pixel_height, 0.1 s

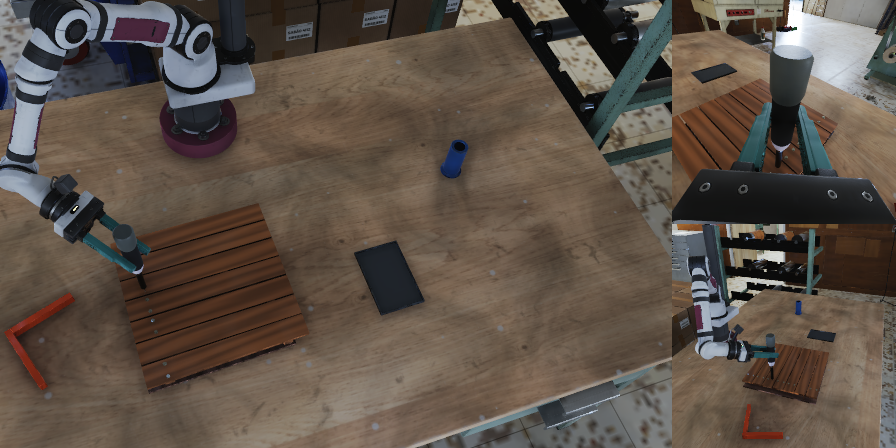R -262 1038 555, 83 31 -46, -48 0 -88, 29. Camera 1210, 7 85 52, 100 -8 0

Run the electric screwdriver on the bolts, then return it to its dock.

R135257170500499500471
